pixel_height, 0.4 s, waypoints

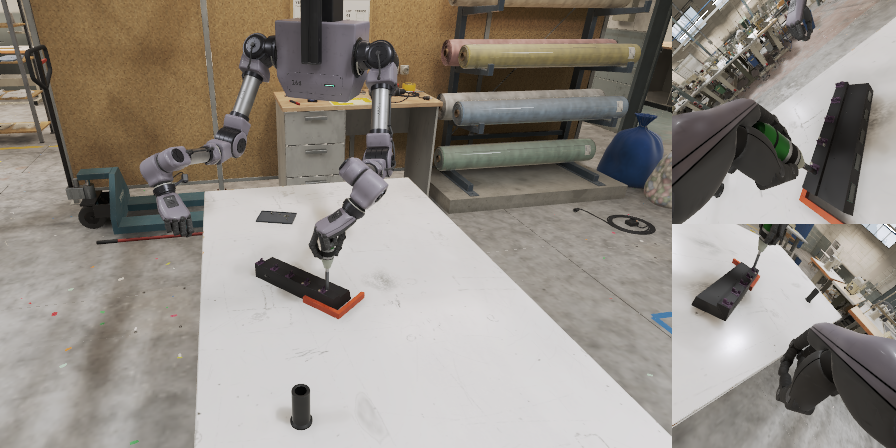R -453 688 1261, 0 100 1, 64 1 -77, 0, tips 15 41 108, 21 50 109, 5 44 70, -11 41 62, -27 38 56. L -11 652 1120, -3 100 1, 97 3 22, 29, tips 15 -24 124, 22 -68 125, 5 -68 126, -12 -43 56, -28 -40 51. Base. Camera 831, 1 45 89, 100 -2 0

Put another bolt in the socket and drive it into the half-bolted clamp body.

R183236143500500500501t500501500i500499500m500500500r500500500l500500500 L327251179500500500485t504469489i500515496m499516493r500500500l500500500
